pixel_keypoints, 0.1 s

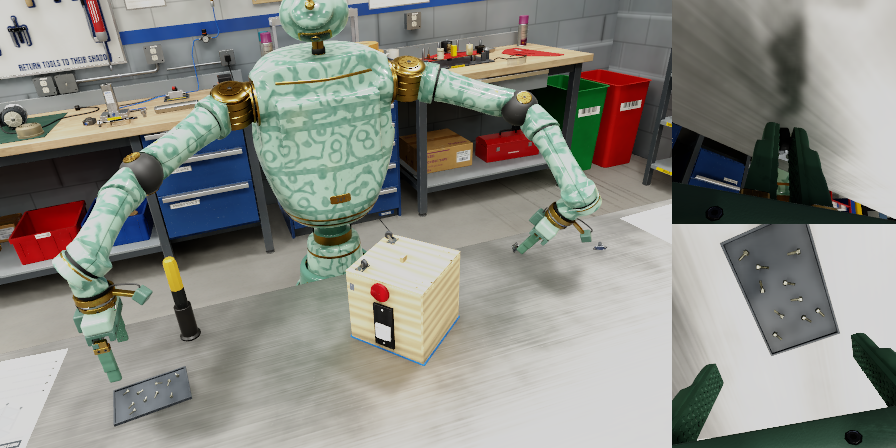R -421 252 936, 9 88 46, 27 43 -86, 105. L 508 63 1308, -40 61 68, -60 39 -70, 10. Base. Camera 730, -9 -88 -46

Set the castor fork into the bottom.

R264618500 L713484481680529486684526480 B500500500
